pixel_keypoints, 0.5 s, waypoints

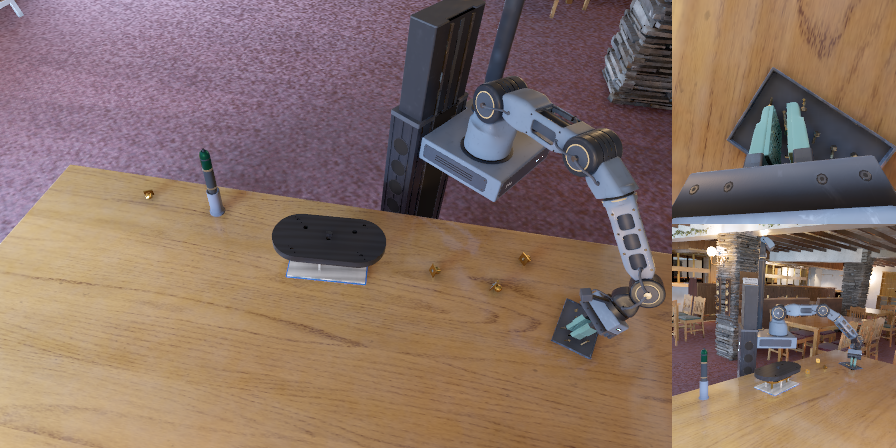R 601 266 1215, -61 61 50, -17 -72 67, 11. Base. Camera 1088, 1 -68 -73

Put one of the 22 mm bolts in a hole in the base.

R781619500740663502736651498 B500500500
